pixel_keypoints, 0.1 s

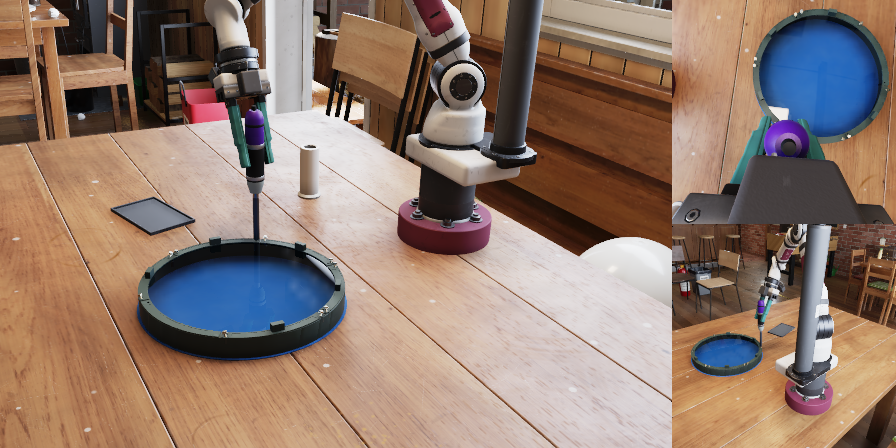R -128 -106 1214, 19 98 5, -86 19 -47, 30. Camera 585, 3 -91 -41

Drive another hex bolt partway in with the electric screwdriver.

R406292500426400494415403506
